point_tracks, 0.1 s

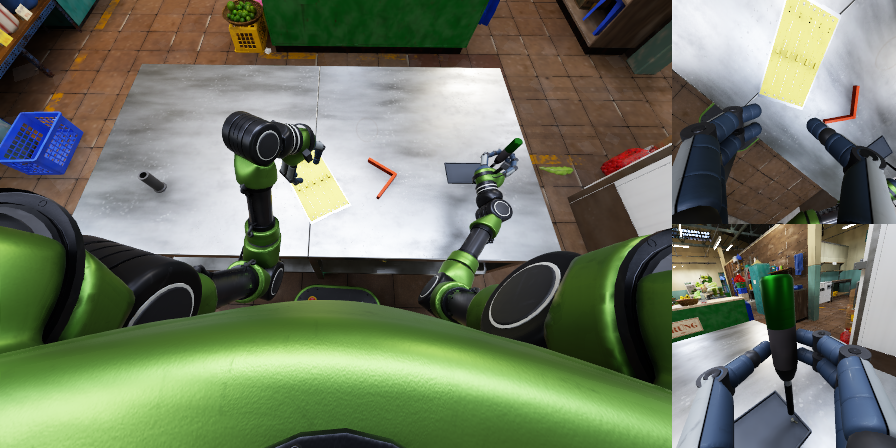R 578 -234 810, 64 -71 28, 77 60 -23, 23, tips 0 -21 145, 12 19 146, -12 20 146. L -79 -148 627, 5 20 98, 74 -67 10, 50, tips 0 34 145, 12 -33 146, -12 -32 146. Base. Camera 1577, 0 -36 -93
0: (486.6, 178.0, 0.776)
1: (496.7, 151.7, 0.815)
2: (508.3, 158.4, 0.805)
3: (0.000, -0.021, 0.145)
4: (0.012, 0.019, 0.146)
5: (-0.012, 0.020, 0.146)
10: (296.0, 143.7, 0.509)
11: (315.1, 159.3, 0.630)
12: (295.5, 176.0, 0.623)
13: (0.000, 0.034, 0.145)
14: (0.012, -0.033, 0.146)
15: (-0.012, -0.032, 0.146)
base: (0.000, 0.000, 0.000)

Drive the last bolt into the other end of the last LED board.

0: (487.0, 177.5, 0.774)
1: (499.0, 152.4, 0.812)
2: (506.7, 156.8, 0.805)
3: (0.000, 0.000, 0.136)
4: (0.012, 0.002, 0.140)
5: (-0.012, 0.003, 0.139)
10: (296.0, 143.8, 0.509)
11: (315.1, 159.3, 0.630)
12: (295.5, 176.1, 0.623)
13: (0.000, 0.033, 0.145)
14: (0.012, -0.032, 0.146)
15: (-0.012, -0.033, 0.146)
